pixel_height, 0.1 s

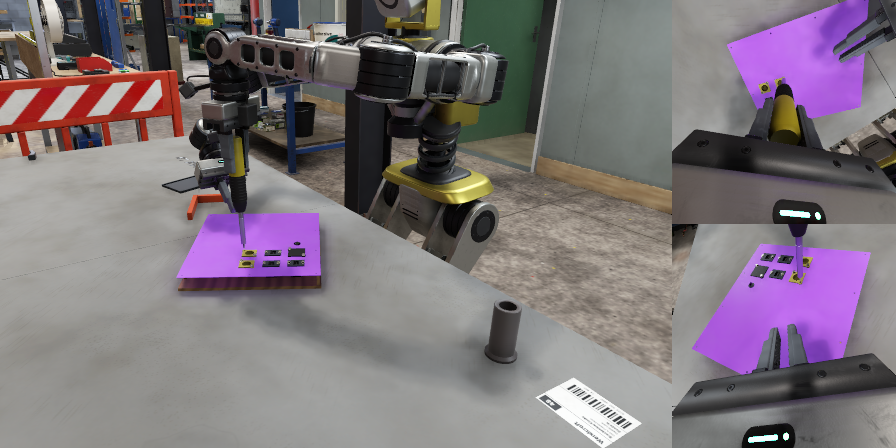R -218 405 1060, 44 61 -66, -83 0 -55, 12. L -187 271 930, 0 100 0, 45 0 89, 30. Base. Camera 485, 0 39 92, 100 0 0

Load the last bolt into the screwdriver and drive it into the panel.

R236204080500500500500 L235162215500500500490 B500500500
